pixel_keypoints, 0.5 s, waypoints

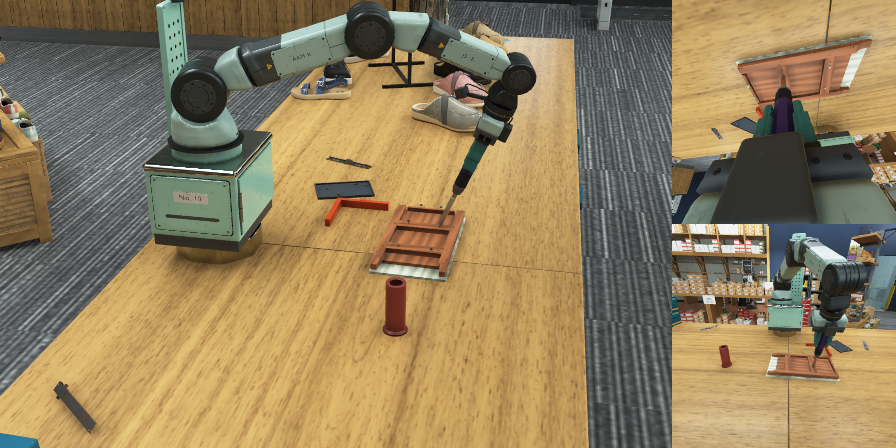R 300 -137 1946, -35 80 48, -25 42 -87, 27. Camera 901, -1 -90 -43

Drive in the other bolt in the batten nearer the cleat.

R622320506604390499604395512
